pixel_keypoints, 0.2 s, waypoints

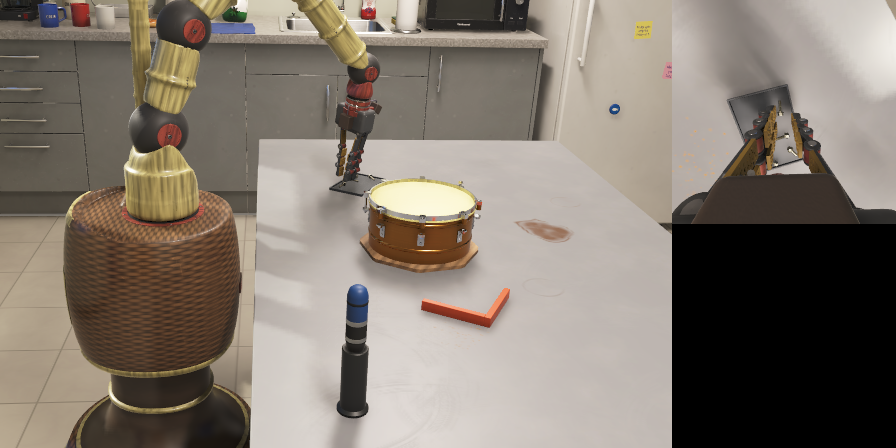R 25 -141 2018, -16 88 44, -76 -39 52, 22. Base. Camera 694, 3 -92 -39

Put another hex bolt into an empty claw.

R516358501514425502504418499
